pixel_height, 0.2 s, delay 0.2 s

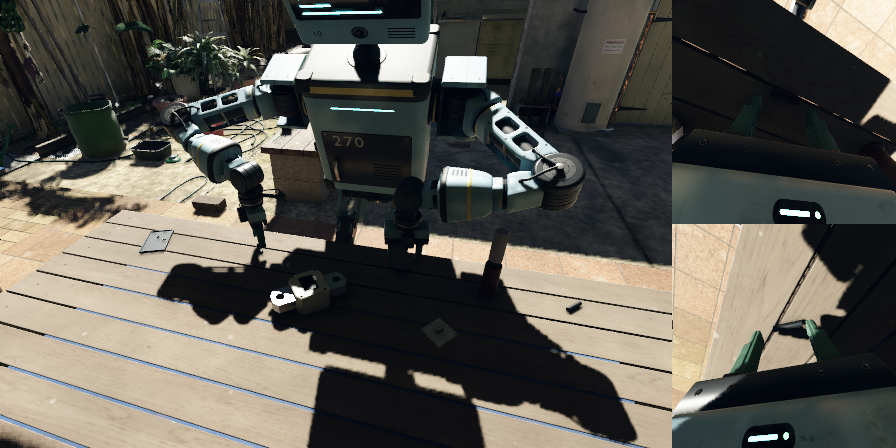R -260 649 909, 1 100 -1, 42 -1 -91, 60. L 159 648 779, 0 100 1, 100 0 -6, 59. Base. Camera 690, -2 55 83, 100 4 0

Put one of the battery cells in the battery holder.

L403261035499506500458 B500500500
